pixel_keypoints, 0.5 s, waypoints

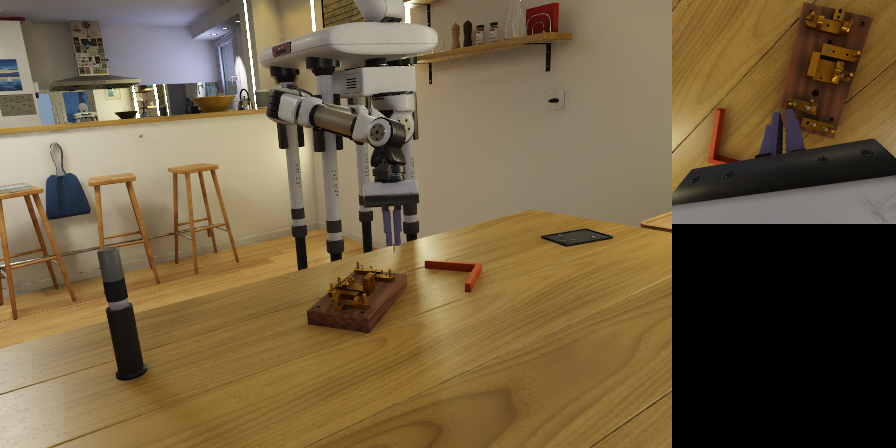R 120 34 1008, 6 100 -6, -100 6 0, 6. Base. Camera 399, -7 -97 -24

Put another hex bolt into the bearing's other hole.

R531462488532548467518546480 B500500500
